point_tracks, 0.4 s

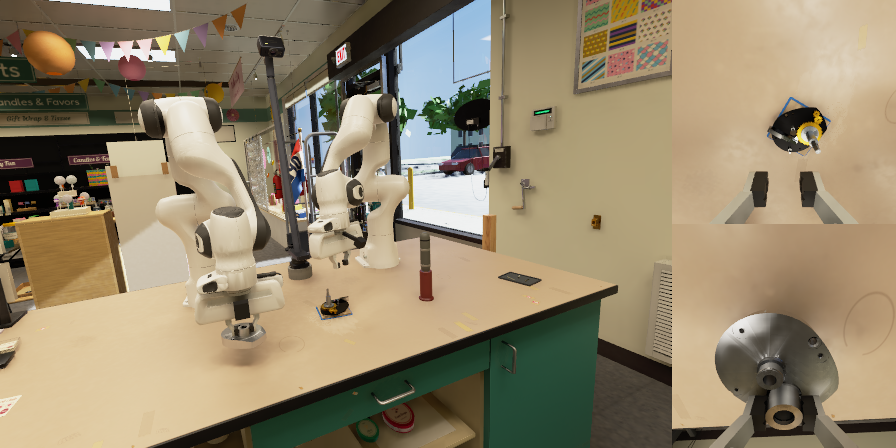R -218 246 805, 7 98 18, 94 -12 31, 27. L 16 120 1052, 15 98 11, -71 18 -68, 26. Camera 1227, -7 -98 -18
0: (236.6, 278.8, 0.783)
1: (232.7, 329.1, 0.798)
2: (252.9, 324.9, 0.812)
10: (334.5, 223.8, 1.039)
11: (334.8, 263.8, 1.036)
12: (345.3, 260.0, 1.068)

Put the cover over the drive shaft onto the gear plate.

0: (257.2, 256.6, 0.826)
1: (258.5, 303.1, 0.848)
2: (266.6, 302.5, 0.849)
10: (358.2, 202.7, 1.058)
11: (357.3, 241.9, 1.059)
12: (366.9, 238.7, 1.091)
